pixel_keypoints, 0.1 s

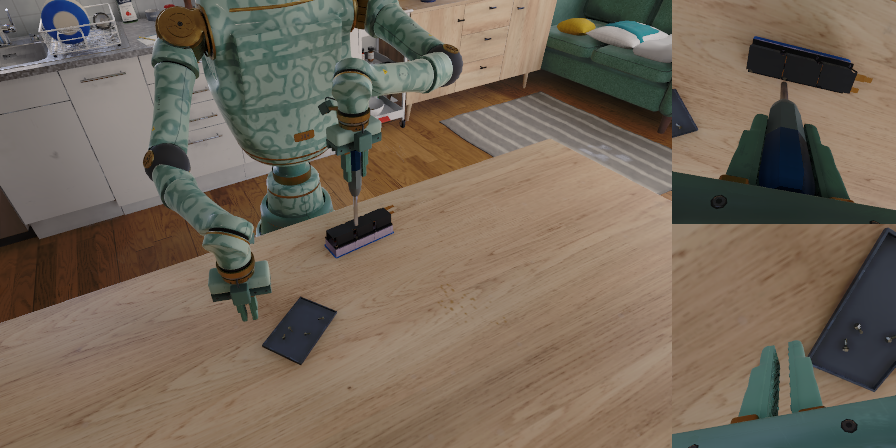R -177 183 895, 5 77 63, 99 -14 10, 10. L 42 -115 984, 5 77 63, 86 -36 37, 29. Base. Camera 1517, -5 -78 -63

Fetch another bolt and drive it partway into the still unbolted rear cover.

R406569501410634499423628503 L517349499522419494514424505 B500500500
